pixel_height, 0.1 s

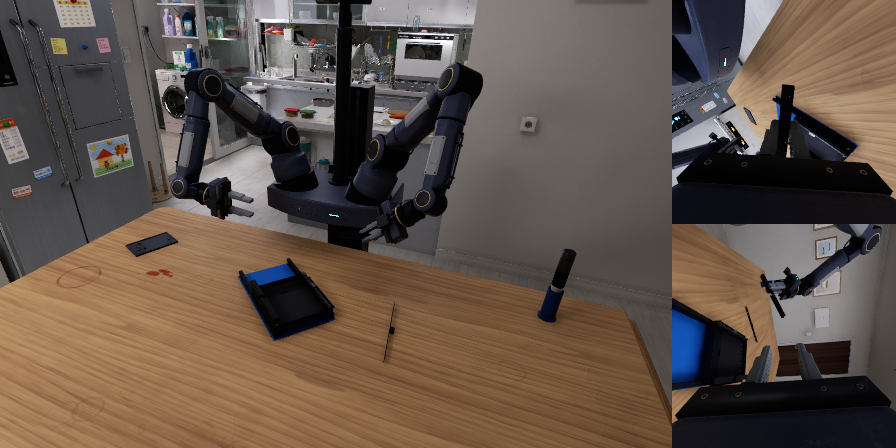R -241 481 1032, 92 9 -38, 7 -100 -7, 35. L 101 550 1001, -69 65 33, 28 65 -70, 14. Base. Camera 723, 1 46 89, 100 -3 0

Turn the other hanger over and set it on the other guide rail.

R258209240492499493500 L346228194528489517486 B500500500
